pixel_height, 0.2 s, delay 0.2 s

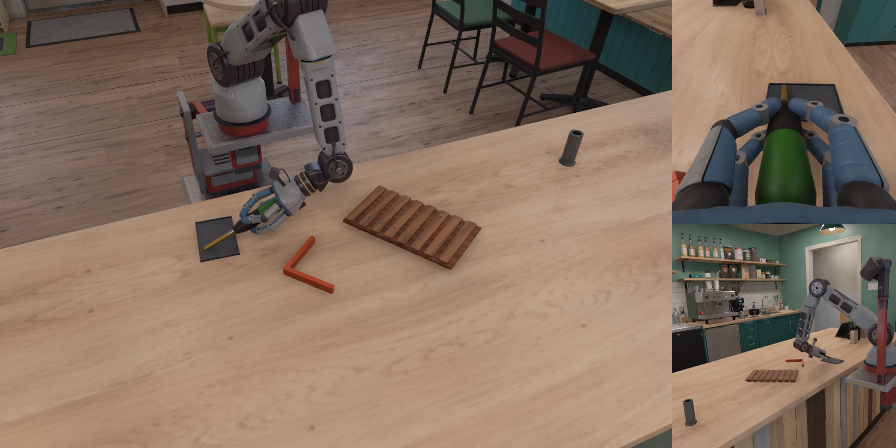R -213 864 1000, -83 47 -29, -33 0 94, 7, tips 20 -10 145, 18 13 146, -18 12 145, -18 -12 145. Base. Camera 928, 0 66 75, 100 0 0

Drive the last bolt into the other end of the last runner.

R250218070500500500493t497512495i501478489m501480490r501520490
